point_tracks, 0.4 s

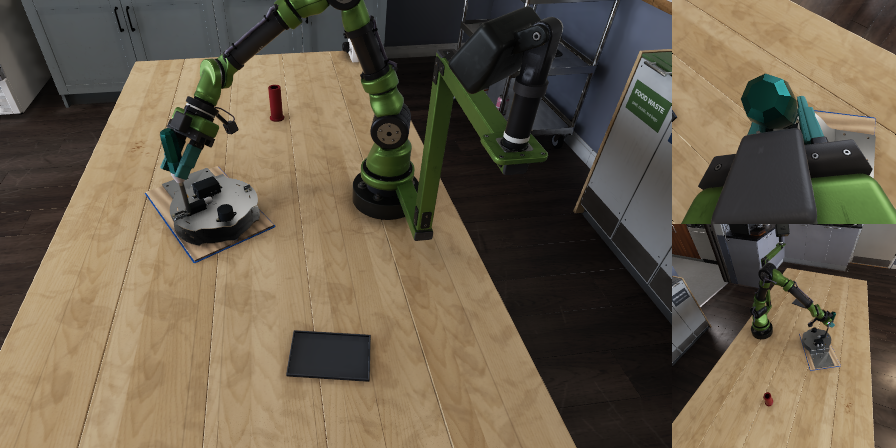R -342 -117 1020, -42 91 7, -79 -40 46, 38. Camera 765, 0 -76 -65
0: (196.8, 116.1, 1.011)
1: (183.1, 172.8, 1.006)
2: (165.9, 163.5, 1.033)

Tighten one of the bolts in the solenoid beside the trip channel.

0: (196.9, 116.7, 1.012)
1: (181.8, 172.6, 1.009)
2: (167.5, 164.9, 1.031)
